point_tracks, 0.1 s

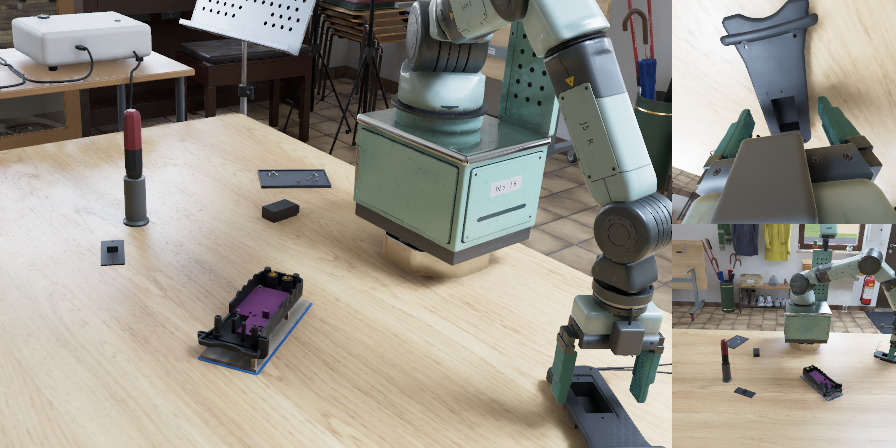R 330 207 1049, -6 91 41, -99 -2 -11, 92. Camera 1405, 6 -91 -40
0: (617.6, 304.4, 1.001)
1: (641.4, 387.8, 1.055)
2: (555.2, 388.0, 1.043)

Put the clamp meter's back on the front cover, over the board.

0: (612.8, 313.5, 1.008)
1: (637.5, 396.4, 1.062)
2: (551.7, 396.9, 1.050)
